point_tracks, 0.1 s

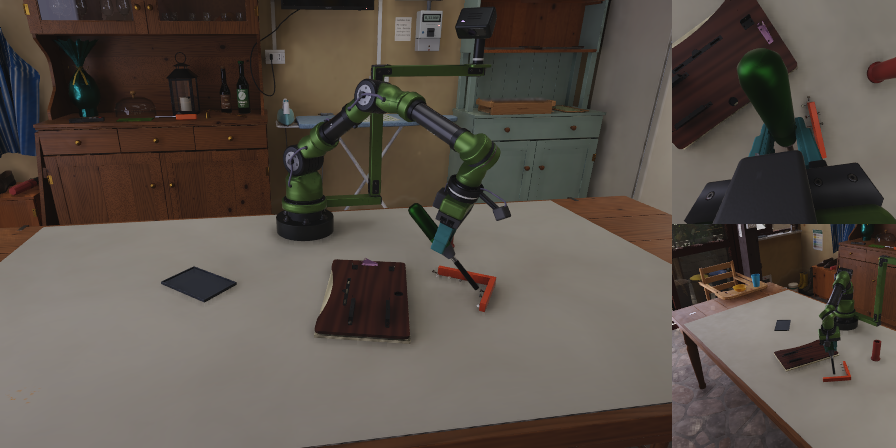R 230 39 982, -20 80 57, 52 -41 75, 32. Camera 507, 0 -93 -36
0: (460.5, 195.2, 0.913)
1: (436.7, 246.6, 0.962)
2: (445.0, 236.0, 1.001)

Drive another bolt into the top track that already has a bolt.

0: (471.3, 193.7, 0.915)
1: (443.1, 243.5, 0.962)
2: (448.7, 235.9, 0.996)
